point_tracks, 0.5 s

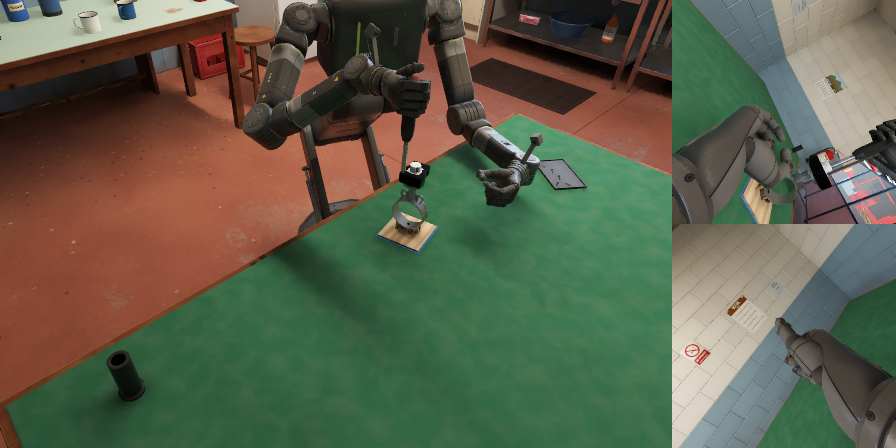R 215 -275 1003, 95 14 -28, -31 52 -80, 0, tips 65 95 80, 22 46 74, 5 42 72, -11 41 71, -29 49 74. L 345 -101 1191, -95 -5 -31, -21 -64 74, 4, tips 18 -33 106, 18 -60 108, 6 -44 74, -10 -40 66, -21 -39 59. Base. Camera 835, 0 -77 -64
0: (383.3, 82.9, 1.036)
1: (442.3, 84.8, 1.011)
2: (440.9, 87.7, 0.995)
3: (0.065, 0.095, 0.080)
4: (0.022, 0.046, 0.074)
5: (0.005, 0.042, 0.072)
6: (-0.011, 0.041, 0.071)
7: (-0.029, 0.049, 0.074)
10: (520.9, 184.3, 1.229)
11: (477.1, 178.0, 1.200)
12: (481.3, 183.7, 1.182)
13: (0.018, -0.033, 0.106)
14: (0.018, -0.060, 0.108)
15: (0.006, -0.044, 0.074)
16: (-0.010, -0.040, 0.066)
17: (-0.021, -0.039, 0.059)
base: (0.000, 0.000, 0.000)

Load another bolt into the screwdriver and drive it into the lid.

0: (383.7, 81.2, 1.034)
1: (442.8, 83.2, 1.008)
2: (441.4, 86.1, 0.992)
3: (0.064, 0.096, 0.080)
4: (0.022, 0.046, 0.072)
5: (0.005, 0.044, 0.069)
6: (-0.011, 0.042, 0.069)
10: (520.9, 184.4, 1.229)
11: (477.1, 178.0, 1.200)
12: (481.3, 183.7, 1.183)
13: (0.018, -0.034, 0.106)
17: (-0.021, -0.039, 0.060)
